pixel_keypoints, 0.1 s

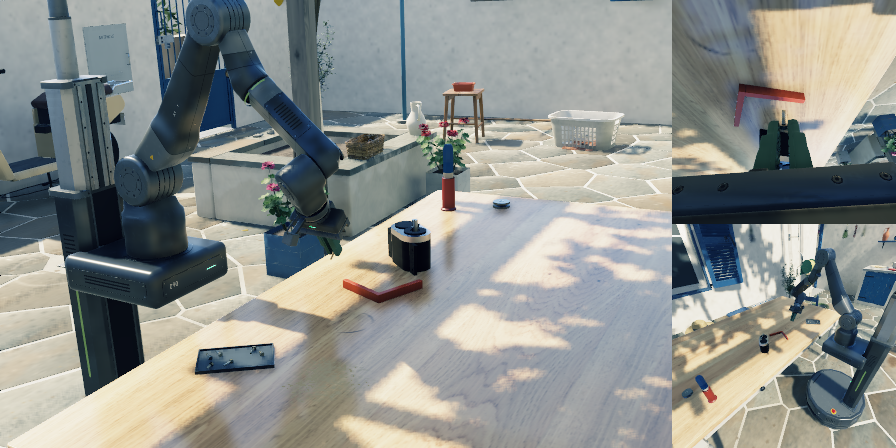R -5 53 1696, 30 61 73, -86 -16 49, 8. Base. Camera 1441, -5 -96 -29

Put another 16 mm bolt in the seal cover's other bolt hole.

R495478515515522521507520518 B500500500
